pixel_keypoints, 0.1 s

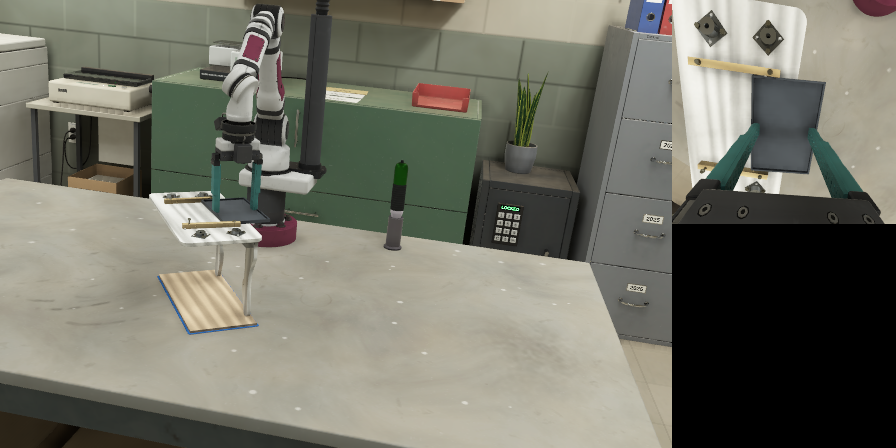R -207 -39 1508, -9 94 32, 89 -7 46, 71. Camera 669, 9 -94 -32

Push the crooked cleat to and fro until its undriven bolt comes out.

R402385500376472498422468501
